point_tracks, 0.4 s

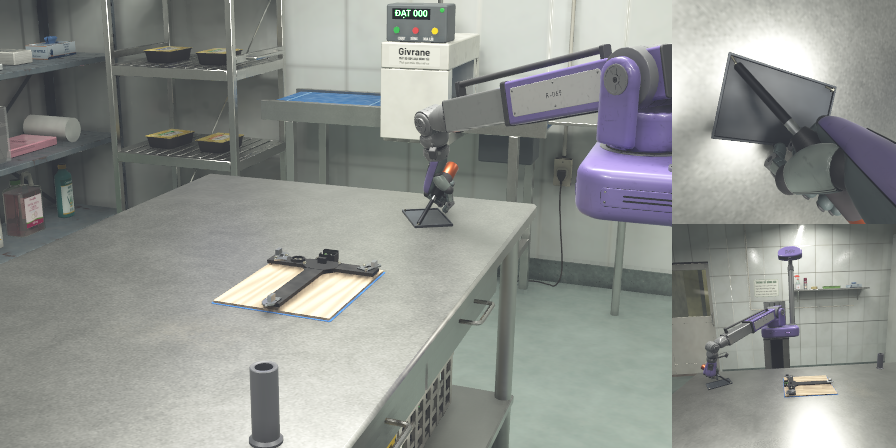R 303 -45 2350, 71 70 8, -61 56 56, 0, tips 36 65 101, 19 31 73, 6 29 74, -8 26 70, -21 27 70. Base. Camera 652, -1 -96 -28
0: (421.6, 171.9, 2.340)
1: (457.9, 203.0, 2.344)
2: (452.4, 207.6, 2.356)
3: (0.036, 0.065, 0.101)
4: (0.019, 0.031, 0.073)
5: (0.006, 0.029, 0.074)
6: (-0.008, 0.026, 0.070)
7: (-0.021, 0.027, 0.070)
base: (0.000, 0.000, 0.000)

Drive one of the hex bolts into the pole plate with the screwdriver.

0: (418.8, 174.3, 2.347)
1: (458.8, 201.0, 2.334)
2: (454.4, 206.3, 2.346)
3: (0.034, 0.067, 0.100)
4: (0.020, 0.030, 0.069)
5: (0.005, 0.029, 0.073)
6: (-0.009, 0.029, 0.054)
7: (-0.017, 0.027, 0.053)
